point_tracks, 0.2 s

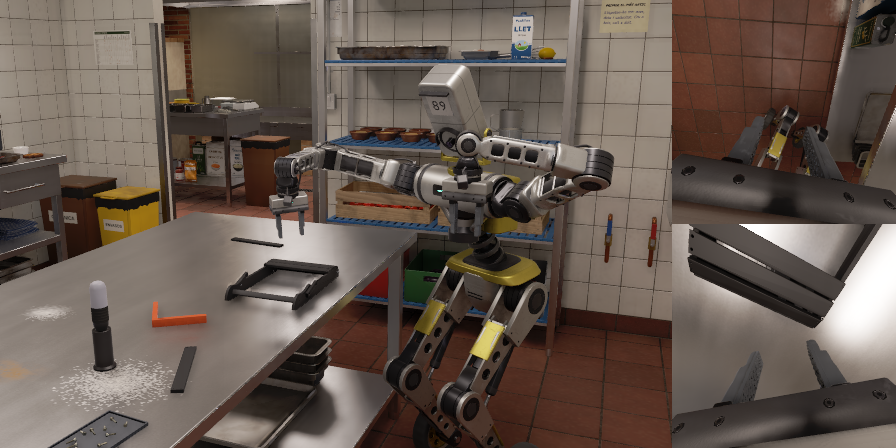R -139 26 2114, 4 93 37, -96 14 -25, 56. L 314 13 1664, 1 97 24, -85 -12 51, 50. Base. Camera 653, -1 -97 -24
0: (287.3, 194.6, 2.069)
1: (302.0, 229.6, 2.124)
2: (277.8, 233.2, 2.105)
10: (466.5, 179.7, 1.636)
11: (451.3, 226.8, 1.682)
12: (478.5, 230.3, 1.647)
base: (0.000, 0.000, 0.000)

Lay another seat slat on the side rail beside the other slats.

0: (281.7, 190.6, 2.113)
1: (295.9, 226.8, 2.155)
2: (271.7, 227.0, 2.159)
10: (466.4, 179.6, 1.636)
11: (451.3, 226.7, 1.682)
12: (478.5, 230.2, 1.647)
base: (0.000, 0.000, -0.001)
